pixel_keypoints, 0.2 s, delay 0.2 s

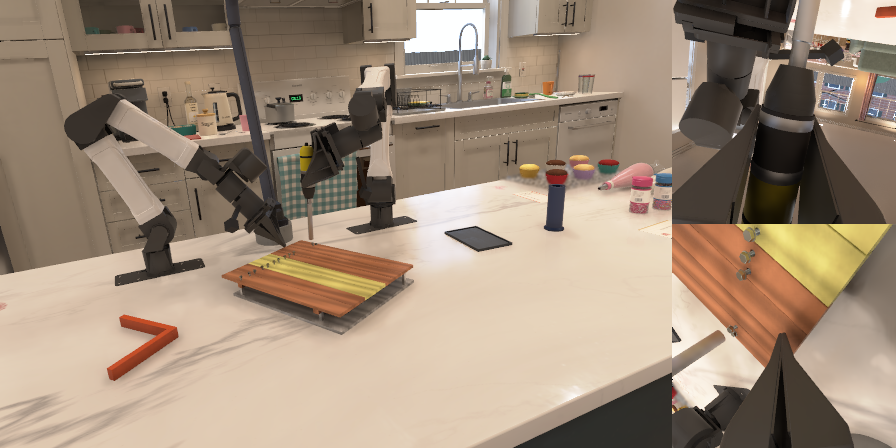R -125 44 1077, 70 68 20, -71 67 22, 0. L -66 -93 1042, -90 43 -1, 14 27 -95, 32. Camera 412, -7 -95 -30

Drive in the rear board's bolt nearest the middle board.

R407474500448523500442531500 L518405500470445505469439495
